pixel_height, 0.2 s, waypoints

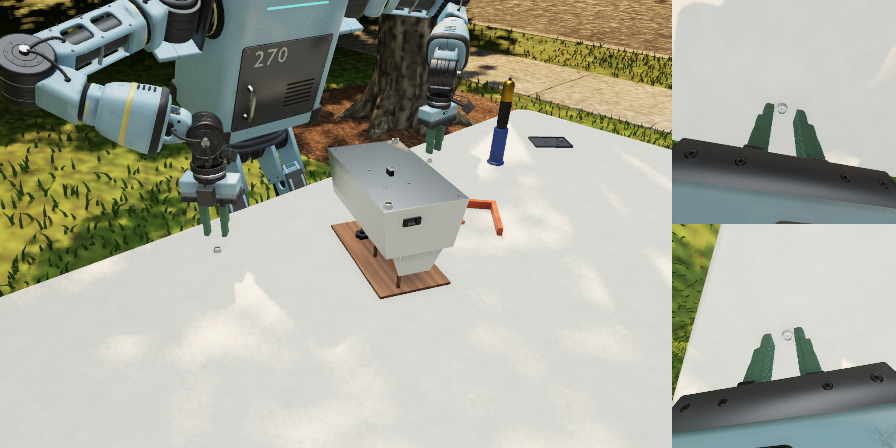R -239 575 955, 0 100 1, 100 0 -9, 26. L 281 574 1409, 0 100 0, -75 0 -66, 25. Base. Camera 620, 1 51 86, 100 -1 0

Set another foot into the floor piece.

R215228045499500500500 L432147044500500500500
